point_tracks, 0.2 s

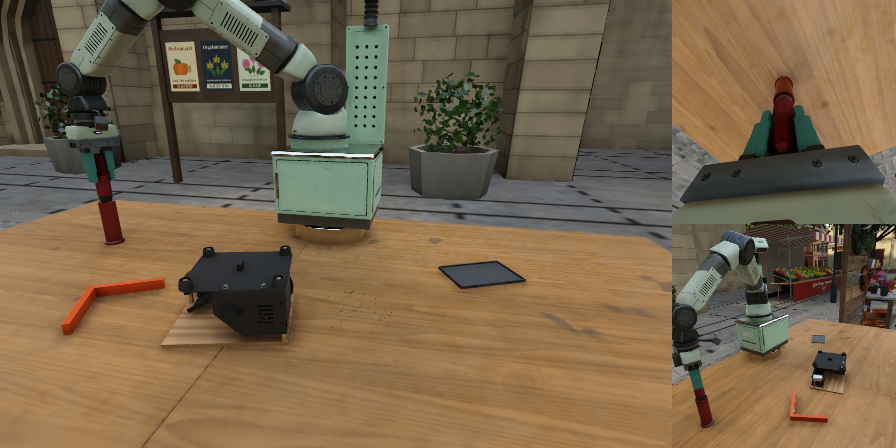R -587 -119 900, -1 95 32, -54 27 -80, 30. Camera 353, 0 -95 -32
0: (90.3, 125.8, 0.862)
1: (110.8, 173.8, 0.920)
2: (89.6, 176.9, 0.880)

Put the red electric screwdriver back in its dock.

0: (90.3, 125.6, 0.862)
1: (104.7, 174.5, 0.908)
2: (96.1, 175.8, 0.892)
